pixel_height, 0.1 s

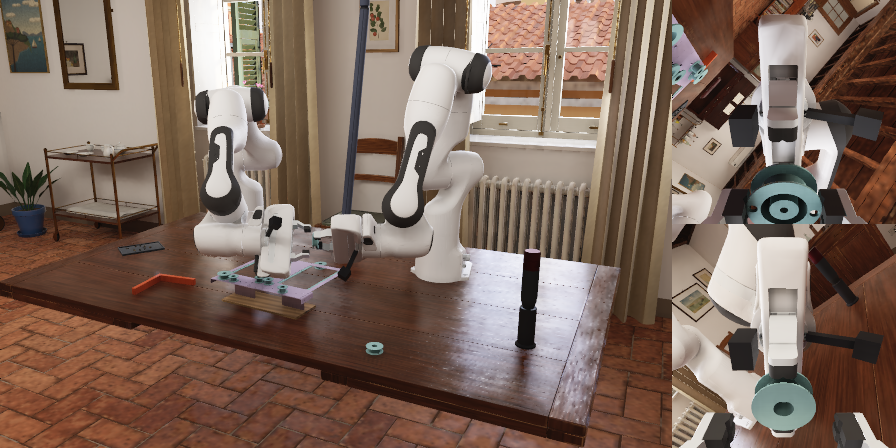R -84 458 1493, 100 0 -5, -4 71 -71, 59. L -48 457 1491, -100 0 5, -4 -71 -70, 40. Camera 669, 0 27 96, 100 1 0

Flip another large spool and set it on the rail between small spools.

R308240212500500500500 L318240212500500500495
